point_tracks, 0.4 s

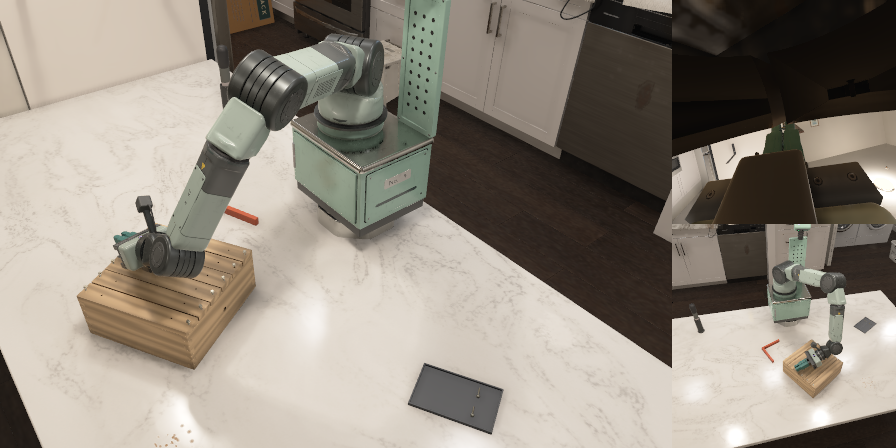R -424 33 1214, -67 -10 74, -70 42 -58, 6. Camera 913, 0 -78 -62
0: (149.7, 247.7, 1.126)
1: (128.8, 236.8, 1.222)
2: (117.0, 242.5, 1.207)

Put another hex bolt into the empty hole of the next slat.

0: (151.3, 249.3, 1.128)
1: (128.9, 239.0, 1.222)
2: (120.0, 243.4, 1.211)
